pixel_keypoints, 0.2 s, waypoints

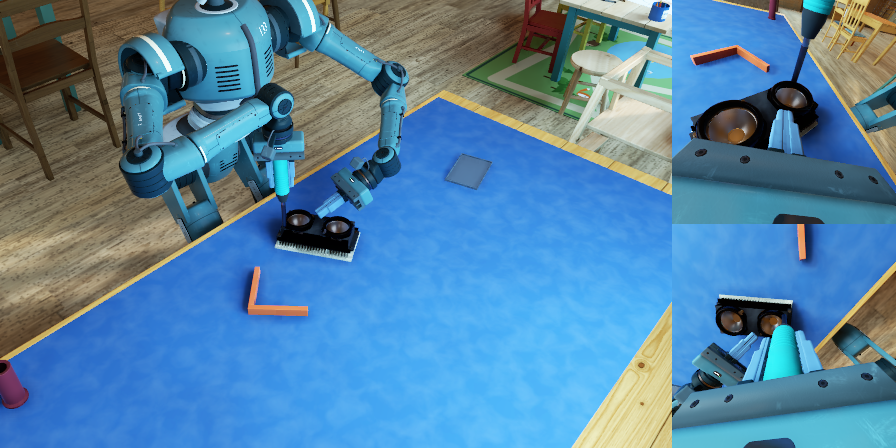R -126 -99 1441, 0 76 65, -100 4 -4, 33. L -37 -30 1555, -79 60 -10, -51 -56 65, 0. Base. Camera 1056, 2 -76 -65

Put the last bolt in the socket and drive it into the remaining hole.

R444368500449434499441434500 L522439501482479502486486502 B500500500
